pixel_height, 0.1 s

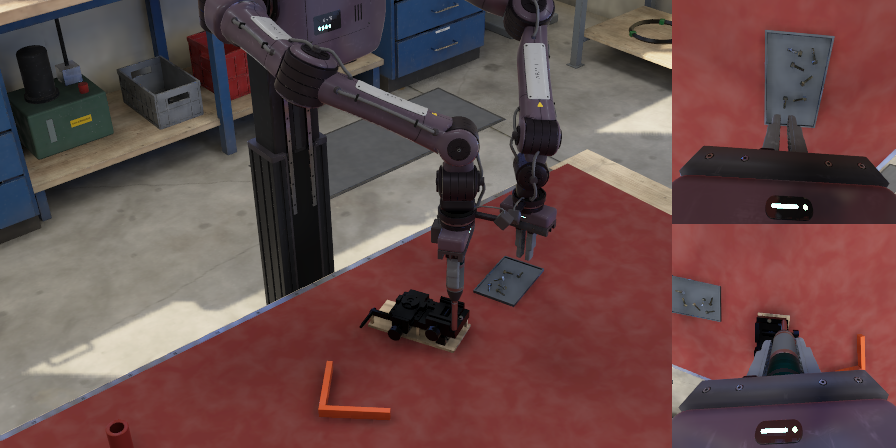R 171 1082 1419, 0 100 1, -31 1 -95, 34. L 347 1206 1652, 0 100 0, -81 0 58, 10. Base. Camera 1263, -3 56 83, 100 5 0

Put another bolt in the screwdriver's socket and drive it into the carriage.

R454278172499500500466 L524252057500500500501 B500500500
